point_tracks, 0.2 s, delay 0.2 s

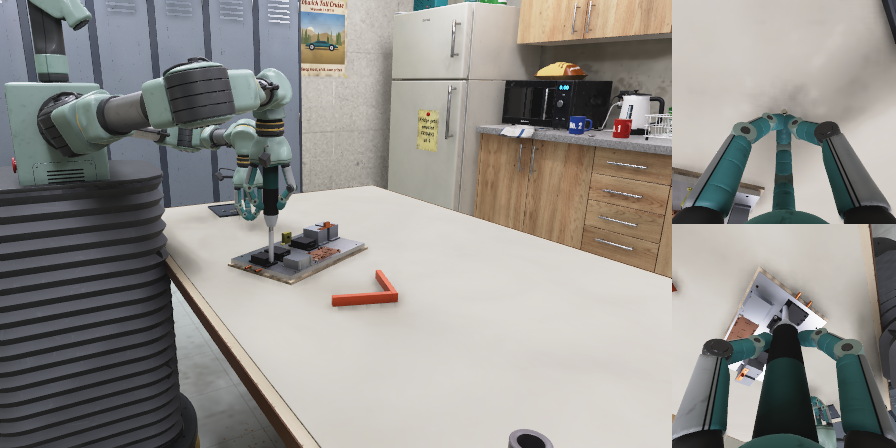R -142 -48 1112, -2 94 33, -86 -18 47, 26, tips 0 -22 145, 22 13 146, -12 9 145. L -259 -25 1504, -1 96 27, -30 -26 92, 0, tips 0 5 146, 4 -1 146, -6 -4 147. Base. Camera 421, 1 -96 -27
0: (269.5, 147.5, 1.073)
1: (279.3, 203.1, 1.102)
2: (262.6, 199.8, 1.123)
3: (0.000, -0.022, 0.145)
4: (0.022, 0.013, 0.146)
5: (-0.012, 0.009, 0.145)
10: (246.7, 174.9, 1.471)
11: (247.8, 213.8, 1.514)
12: (248.7, 215.5, 1.495)
13: (0.000, 0.005, 0.146)
14: (0.004, -0.001, 0.146)
15: (-0.006, -0.004, 0.147)
base: (0.000, 0.000, 0.000)

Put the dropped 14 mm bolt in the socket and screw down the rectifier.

0: (269.6, 155.8, 1.077)
1: (276.7, 210.4, 1.110)
2: (265.5, 208.1, 1.125)
3: (0.001, 0.008, 0.127)
4: (-0.015, -0.011, 0.117)
5: (0.017, -0.009, 0.120)
10: (246.7, 174.9, 1.471)
11: (247.2, 212.7, 1.526)
12: (249.3, 216.6, 1.483)
13: (0.000, -0.014, 0.133)
14: (-0.022, 0.012, 0.124)
15: (0.021, 0.012, 0.125)
